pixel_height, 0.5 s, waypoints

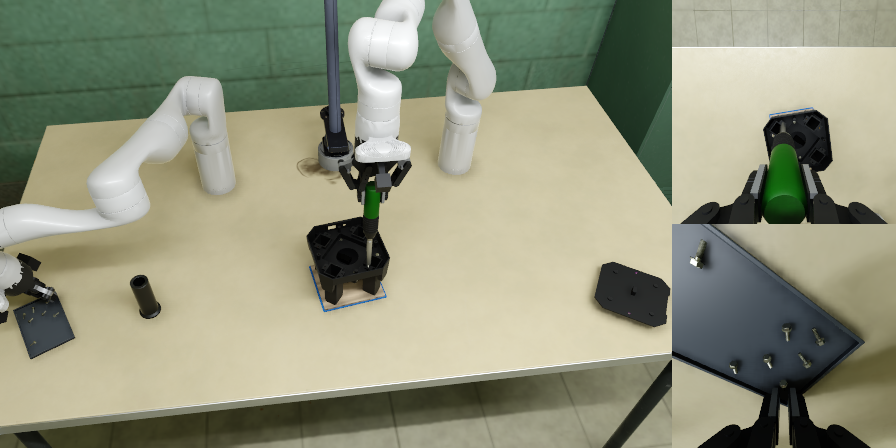R -664 1090 807, 13 93 33, -93 0 37, 8. L 64 780 813, -1 100 0, -99 -1 -11, 31. Camera 1121, 0 73 68, 100 1 0

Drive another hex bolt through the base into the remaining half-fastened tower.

R045294028500500500501 L371192338500500500490
